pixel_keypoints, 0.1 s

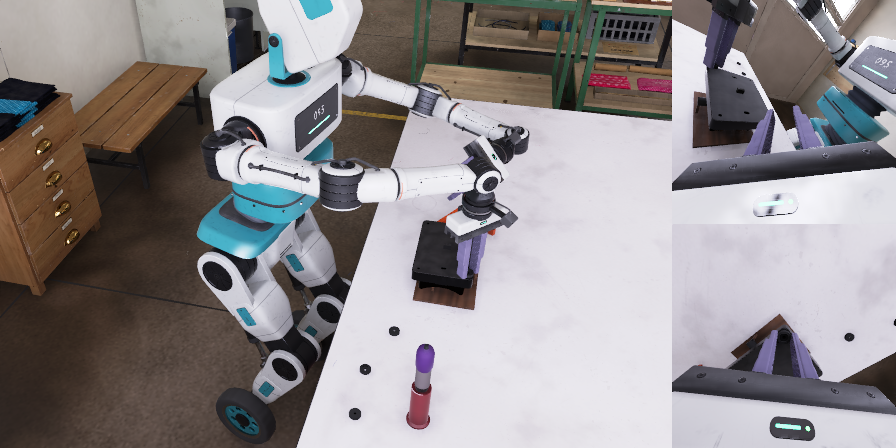R 303 104 1516, 1 79 62, -87 31 -39, 24. L 286 -90 1682, -77 52 -36, -56 -83 0, 34. Base. Camera 1883, 0 -79 -61

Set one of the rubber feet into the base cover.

R637507500637563500624571502 B500500500
